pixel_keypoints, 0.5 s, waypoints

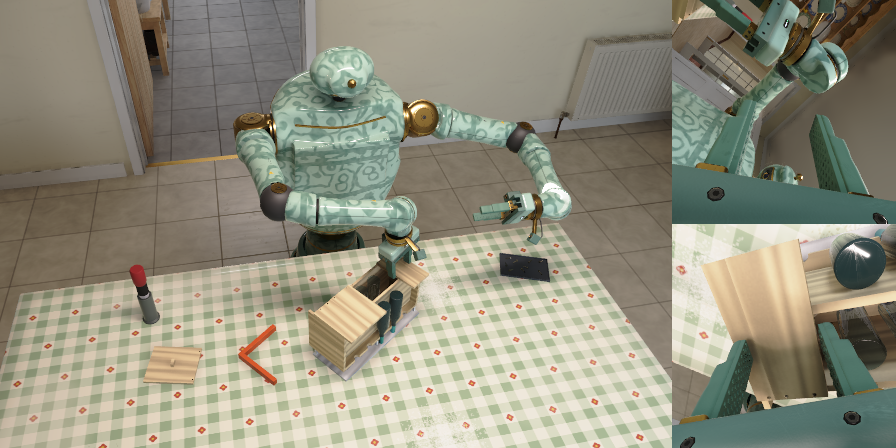R 170 113 1565, 10 66 75, -68 59 -43, 54. L 376 -27 1513, -98 12 -15, 11 -31 -94, 44. Base. Camera 1318, 1 -74 -67

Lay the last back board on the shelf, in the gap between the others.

R560511492570542492552567492 L686475500648477500639489500 B500500500
